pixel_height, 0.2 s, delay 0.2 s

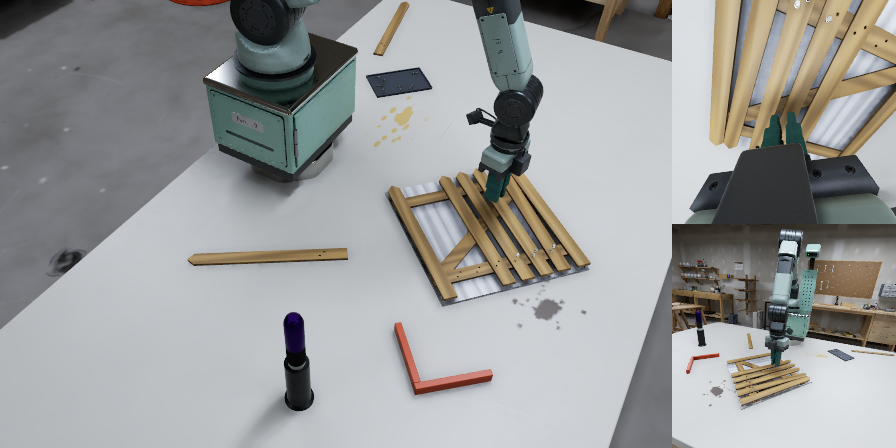R 319 888 941, 0 100 1, -69 0 -73, 11. Camera 958, 0 72 69, 100 0 0

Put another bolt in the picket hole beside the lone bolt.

R477162071501460500500
